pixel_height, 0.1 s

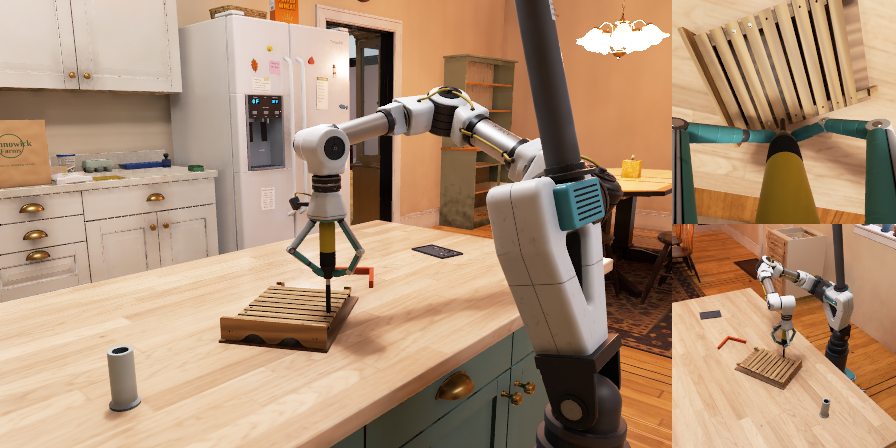R -19 346 1054, 1 100 2, 88 -1 48, 20, tips 0 -17 166, 15 8 166, -14 7 165. Base. Camera 446, 0 20 98, 100 1 0

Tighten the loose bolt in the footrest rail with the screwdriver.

R328284100500500500485t500519488i475488481m526487480 B500500500
